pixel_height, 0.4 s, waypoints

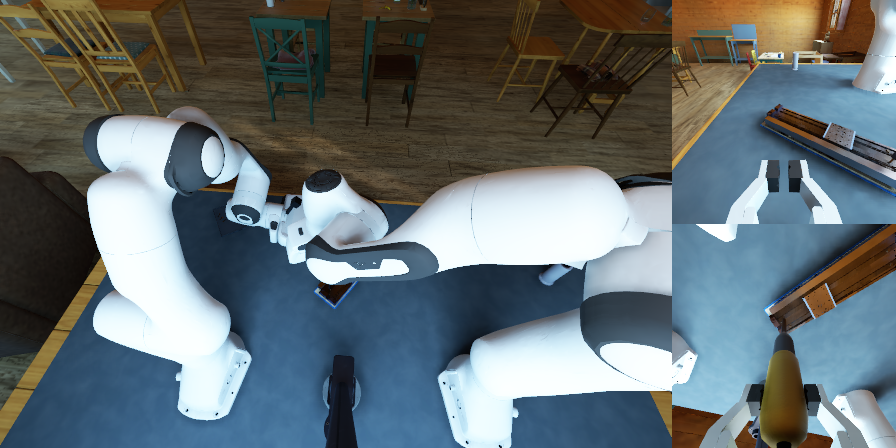R -21 664 377, 1 100 0, 96 -1 29, 34. L -73 783 574, 98 15 -9, -9 0 -100, 8. Camera 904, 0 81 59, 100 0 0

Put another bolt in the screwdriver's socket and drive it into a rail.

R327254240500500501466 L313222121500500500501
